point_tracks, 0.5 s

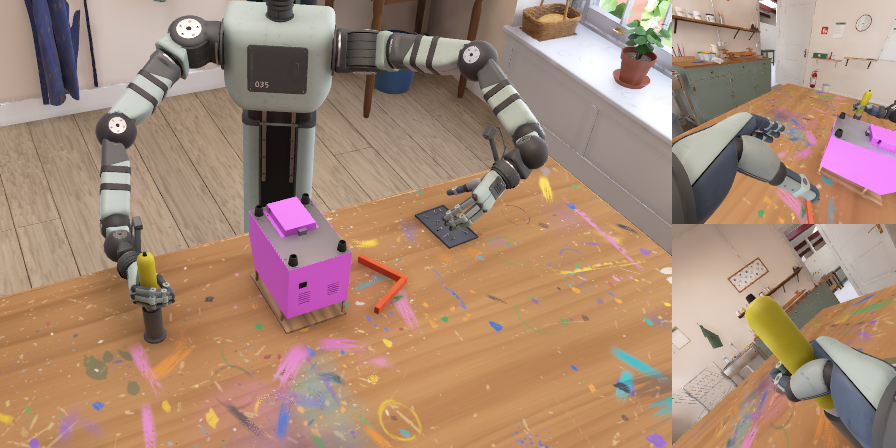R -332 138 1499, 94 25 -23, -34 57 -75, 0, tips 13 38 101, 18 42 105, 6 39 103, -10 36 100. L 235 -39 1553, -81 34 47, 20 -61 77, 81, tips 12 8 104, 18 -87 105, 4 -87 105, -11 -88 102. Base. Camera 1218, 7 -77 -63
0: (116.3, 275.9, 1.527)
1: (171.2, 288.8, 1.506)
2: (166.1, 295.2, 1.491)
3: (0.013, 0.038, 0.101)
4: (0.018, 0.042, 0.105)
5: (0.006, 0.039, 0.103)
6: (-0.010, 0.036, 0.100)
10: (501.8, 183.1, 1.496)
11: (450.3, 190.3, 1.591)
12: (446.4, 218.8, 1.514)
13: (0.012, 0.008, 0.104)
14: (0.018, -0.087, 0.105)
15: (0.004, -0.087, 0.105)
16: (-0.011, -0.088, 0.102)
base: (0.000, 0.000, 0.000)

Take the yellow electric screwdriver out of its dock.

0: (115.9, 273.8, 1.523)
1: (170.9, 286.7, 1.503)
2: (165.9, 293.1, 1.488)
3: (0.017, 0.061, 0.088)
4: (0.015, 0.019, 0.092)
5: (0.004, 0.033, 0.100)
6: (-0.010, 0.035, 0.100)
10: (501.8, 183.0, 1.496)
11: (450.3, 190.2, 1.591)
12: (446.5, 218.7, 1.514)
14: (0.017, -0.088, 0.105)
16: (-0.010, -0.088, 0.102)
